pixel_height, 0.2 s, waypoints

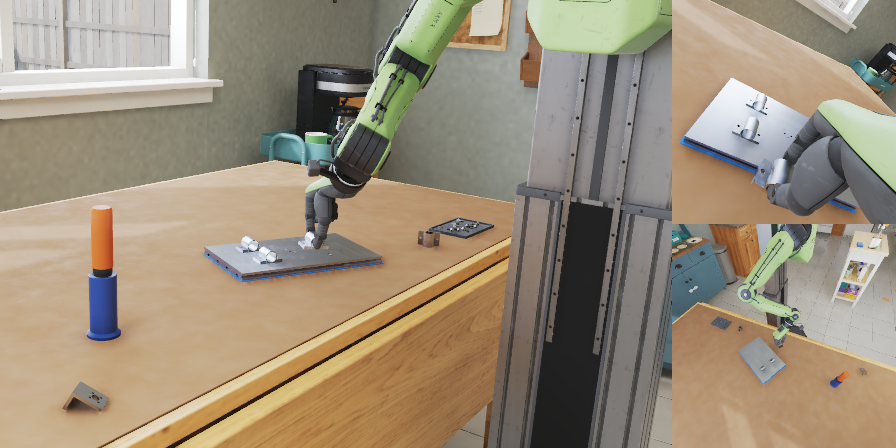R -17 384 1373, -10 99 7, -37 -11 92, 5, tips 16 33 124, 15 61 126, 6 45 63, -10 43 56. Base. Camera 466, 1 25 97, 100 -5 0

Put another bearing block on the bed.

R314237082500500500495t500513496i503483494m500500500r500500500 B418500500
